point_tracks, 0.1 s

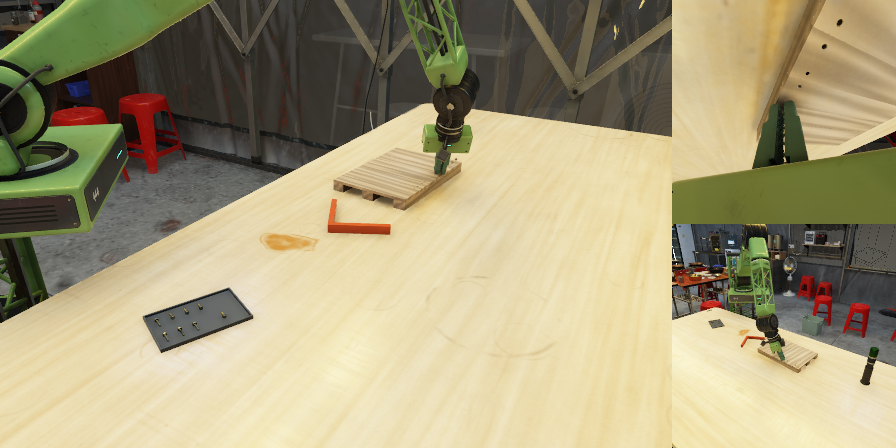R 265 -130 1310, -1 66 75, -100 -2 1, 5. Base. Camera 506, 0 -89 -45
0: (446.1, 135.6, 1.219)
1: (443.0, 172.4, 1.310)
2: (433.4, 172.2, 1.310)
base: (0.000, 0.000, 0.000)

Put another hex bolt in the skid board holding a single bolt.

0: (446.2, 135.6, 1.220)
1: (442.1, 172.4, 1.310)
2: (434.3, 172.2, 1.310)
